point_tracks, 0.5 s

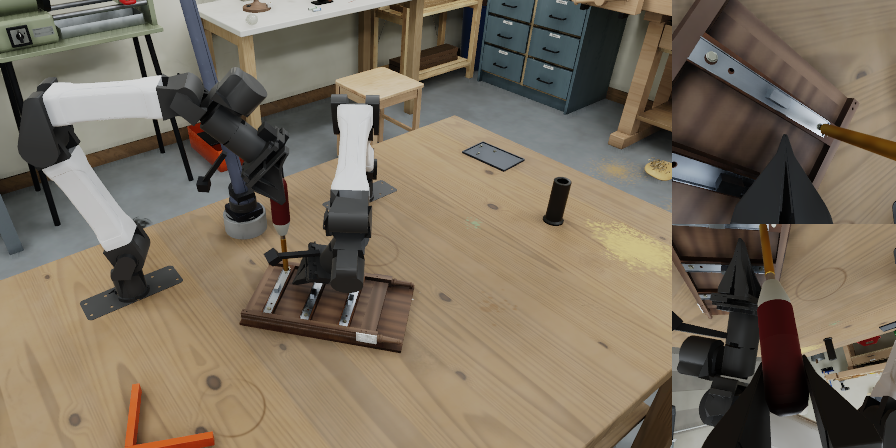R -107 -56 1065, 72 54 43, -7 -57 82, 35. L -79 116 1139, -38 53 76, -10 -84 54, 0. Camera 782, -2 -82 -58
0: (227.2, 155.7, 1.012)
1: (278.2, 201.0, 1.042)
2: (278.6, 185.7, 1.087)
10: (316.7, 251.0, 1.048)
11: (295.4, 276.1, 1.144)
12: (296.1, 284.9, 1.133)

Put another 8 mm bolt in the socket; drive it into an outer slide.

0: (225.3, 143.9, 0.998)
1: (277.0, 189.5, 1.030)
2: (277.4, 175.8, 1.071)
10: (316.7, 250.9, 1.048)
11: (295.5, 275.9, 1.144)
12: (296.1, 284.8, 1.133)
